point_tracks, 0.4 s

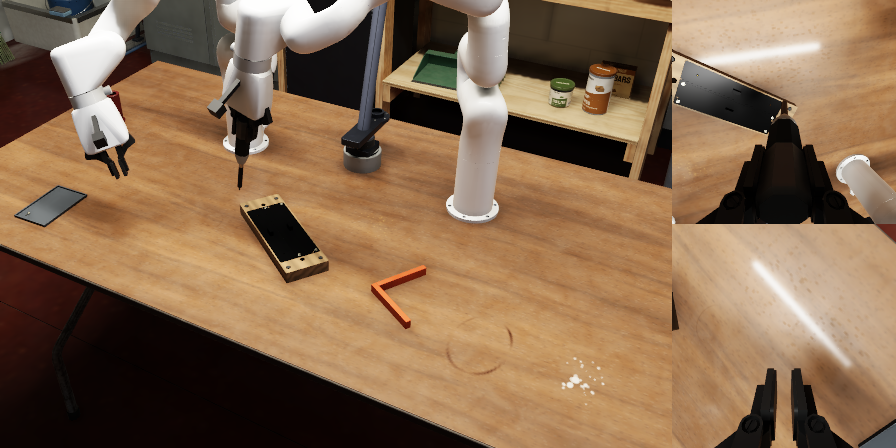R -491 -130 1712, 30 89 34, -93 36 -10, 12. L -191 -205 1597, -17 74 65, -78 -50 37, 30. Camera 1049, 0 -81 -58
0: (95.1, 115.3, 1.671)
1: (123.7, 162.8, 1.713)
2: (110.2, 167.7, 1.710)
10: (249.5, 76.1, 1.520)
11: (235.4, 120.4, 1.607)
12: (252.9, 131.1, 1.588)

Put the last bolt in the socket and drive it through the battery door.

0: (59.9, 123.7, 1.685)
1: (84.0, 171.9, 1.737)
2: (71.5, 173.3, 1.743)
10: (251.1, 82.2, 1.564)
11: (248.6, 130.3, 1.644)
12: (251.3, 135.0, 1.629)
